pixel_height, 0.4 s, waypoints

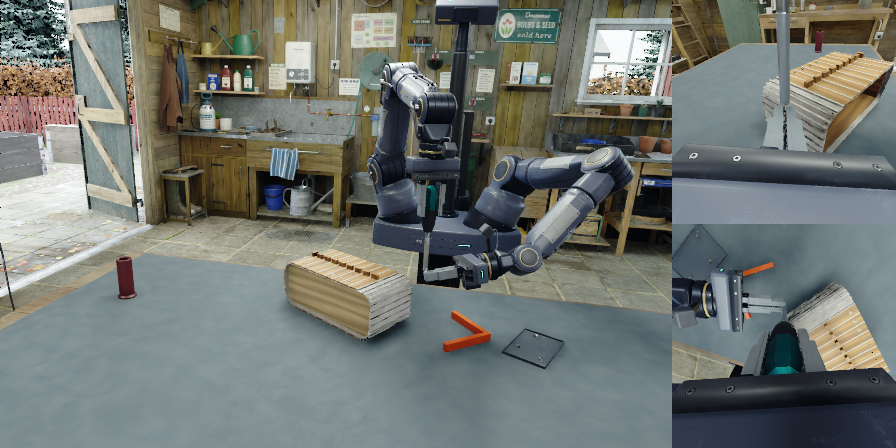R 219 258 1030, 2 100 -3, -97 1 -25, 31. L 232 415 1028, -98 19 -5, -2 14 99, 2. Base. Camera 567, 1 28 96, 100 -3 0

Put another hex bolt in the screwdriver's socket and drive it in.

R428210308500428500469 L428274153515500501498
